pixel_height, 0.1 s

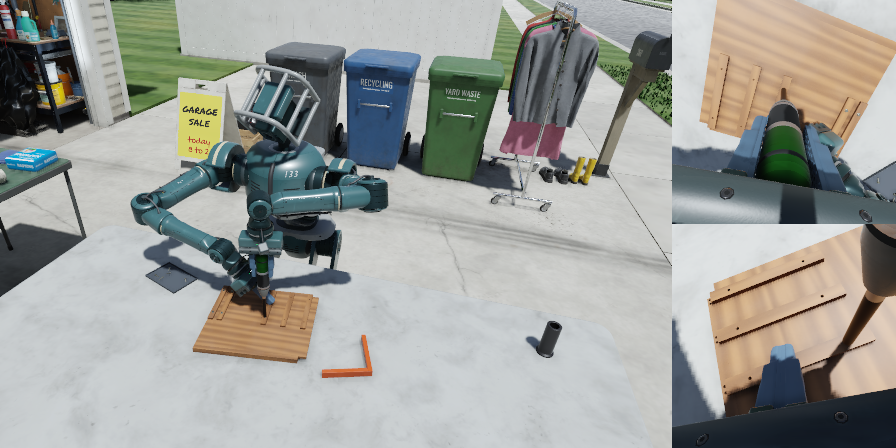R -163 894 1044, 69 70 -20, -27 -1 -96, 0. L -170 740 980, 0 100 0, -100 0 1, 35. Base. Camera 930, 2 51 86, 100 -4 0

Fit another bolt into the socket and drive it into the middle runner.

R269300030501500501500 L262272186500500500465 B500500500
